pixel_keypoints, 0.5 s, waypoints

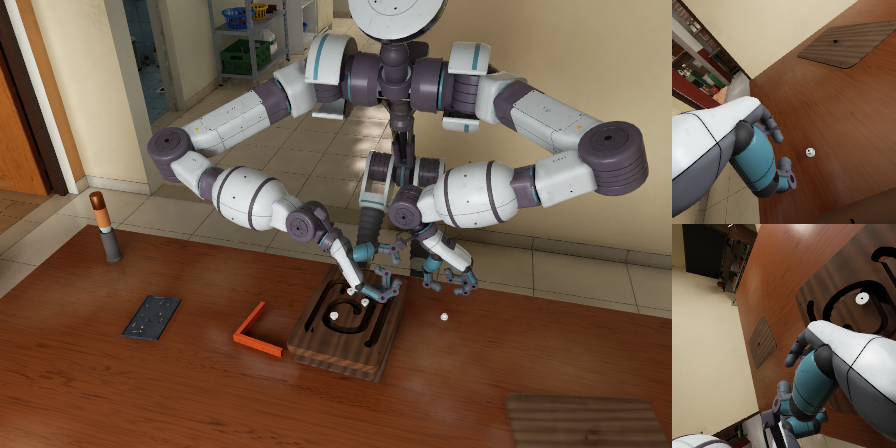R 149 109 1227, 100 3 -7, -4 98 -19, 15, tips 24 33 133, 25 84 136, 9 54 93. L 282 170 1371, 2 83 56, -96 -14 24, 16, tips 24 -33 133, 26 -83 135, 9 -54 92. Base. Camera 971, -2 -83 -56

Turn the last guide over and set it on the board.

R512568500564556500564584499t502498500i500500500m500500500 L614553509602606509616610509t500500500m500500500 B500500500
